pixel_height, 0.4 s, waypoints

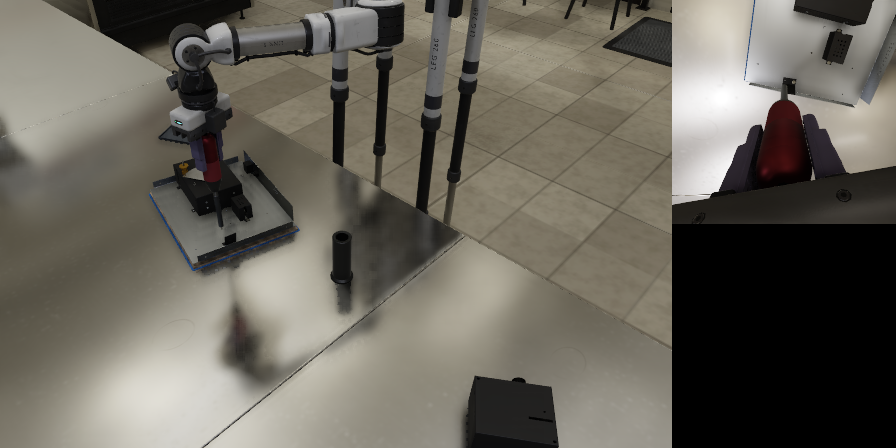R -246 617 931, 0 100 -1, 55 1 83, 36. Base. Camera 856, 0 64 77, 100 0 0

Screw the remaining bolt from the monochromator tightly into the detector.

R206158240500500500465 B500500500
